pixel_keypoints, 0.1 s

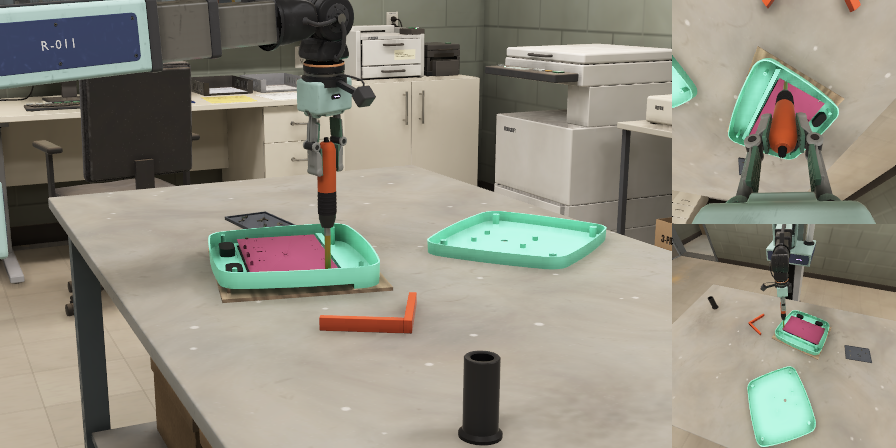R -17 -95 1536, 1 95 32, -74 22 -64, 30. Base. Camera 473, -1 -97 -23

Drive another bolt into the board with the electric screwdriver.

R484296499497405498479412502 B500500500
